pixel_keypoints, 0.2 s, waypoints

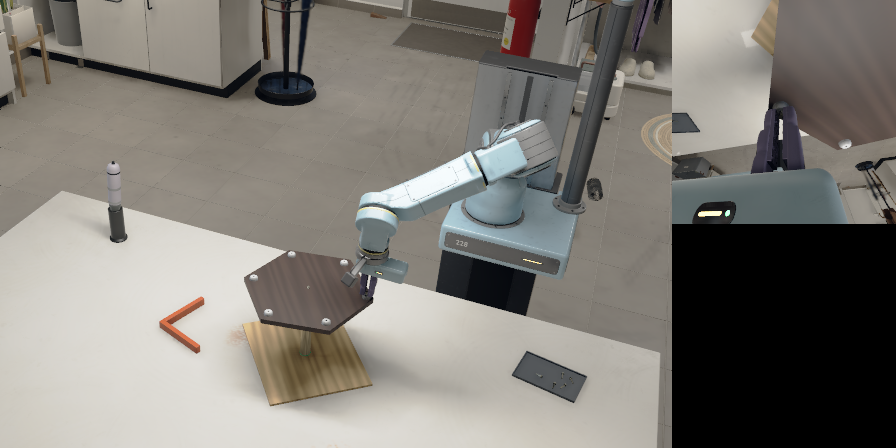R 65 140 1682, -11 82 57, -94 -27 20, 6. Base. Camera 1266, 6 -83 -56

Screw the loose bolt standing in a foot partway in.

R536531500533600499526593502
